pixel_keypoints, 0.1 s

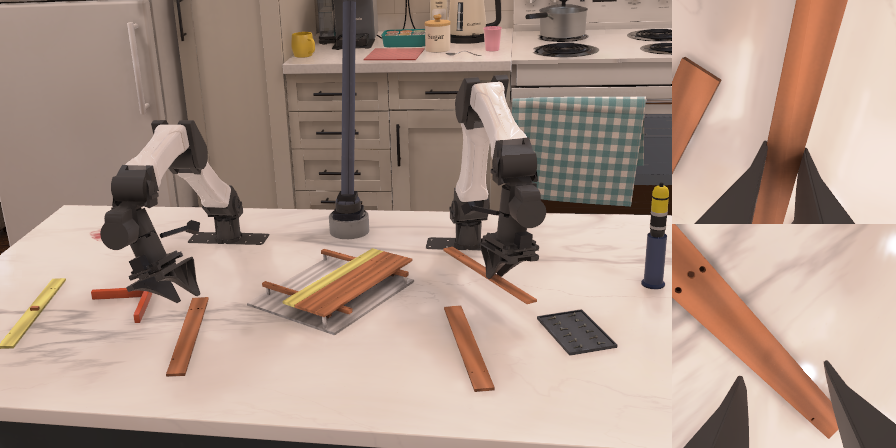R -302 141 1806, 40 91 12, 80 -29 -52, 53. L 323 99 1828, -4 95 32, 91 -9 40, 22. Camera 1634, -6 -92 -38

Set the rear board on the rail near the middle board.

R307523504317612501343599502 L651490495652572494636574497
